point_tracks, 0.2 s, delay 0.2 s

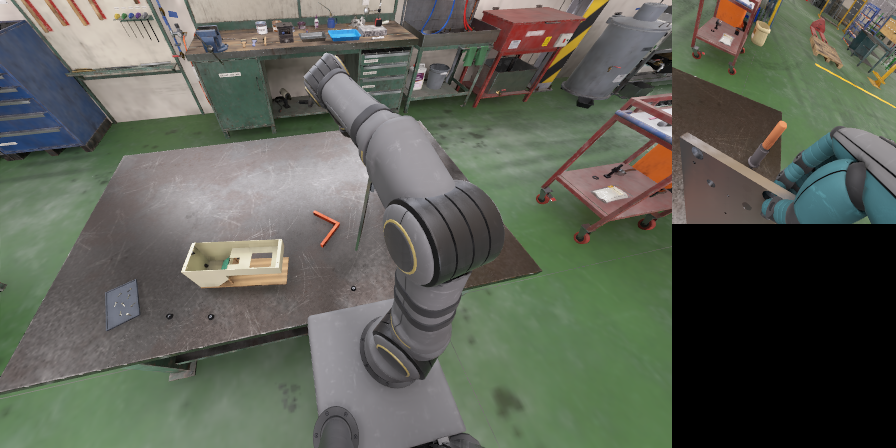R 91 -153 546, 0 40 92, 97 21 -9, 2, tips 13 33 103, 15 47 104, 3 48 105. Base. Camera 1551, 0 -59 -81
0: (382.0, 119.8, 0.436)
1: (368.0, 159.5, 0.547)
2: (376.7, 161.1, 0.545)
3: (0.013, 0.033, 0.103)
4: (0.015, 0.047, 0.104)
5: (0.003, 0.048, 0.105)
base: (0.000, 0.000, 0.000)

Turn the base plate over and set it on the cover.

0: (377.4, 94.5, 0.408)
1: (361.0, 141.9, 0.518)
2: (369.6, 142.2, 0.519)
3: (0.016, 0.057, 0.091)
4: (0.017, 0.031, 0.097)
5: (0.004, 0.041, 0.102)
